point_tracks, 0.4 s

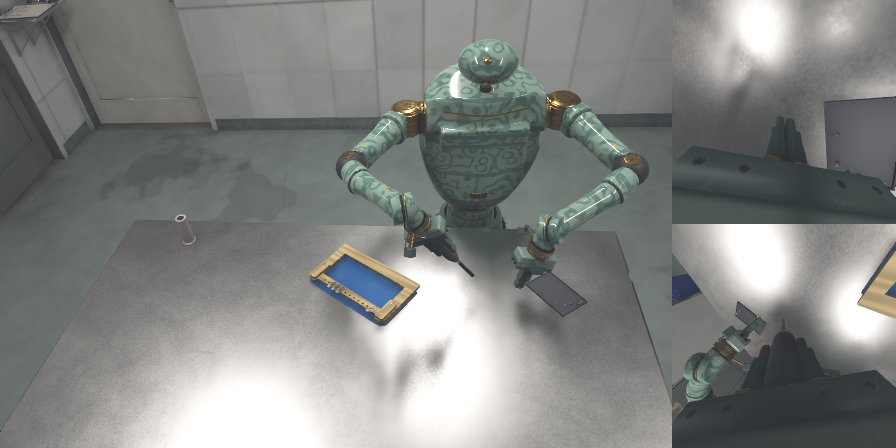R 299 70 1471, 63 52 57, -75 26 60, 35. L 538 173 1569, -21 76 61, 97 10 21, 2. Base. Camera 1282, -11 -74 -66
0: (420.3, 226.0, 1.402)
1: (453.0, 246.3, 1.454)
2: (435.3, 250.9, 1.488)
10: (536.7, 252.1, 1.496)
11: (521.9, 282.4, 1.571)
12: (515.2, 281.8, 1.567)
base: (0.000, 0.000, 0.000)

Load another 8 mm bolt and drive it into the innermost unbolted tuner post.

0: (423.0, 228.2, 1.408)
1: (454.4, 248.2, 1.462)
2: (439.9, 252.1, 1.490)
10: (529.7, 251.5, 1.501)
11: (511.0, 282.8, 1.569)
12: (503.9, 279.0, 1.571)
